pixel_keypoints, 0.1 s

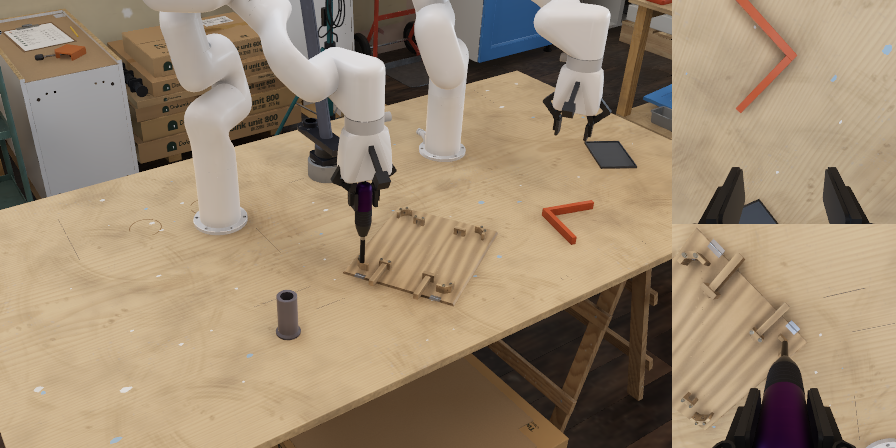R 56 -57 1562, 1 85 53, -94 18 -27, 35. L 550 -223 1817, 0 84 54, -89 -25 39, 60. Camera 983, 0 -84 -54

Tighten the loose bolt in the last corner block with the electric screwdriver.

R527378502531458499522460505
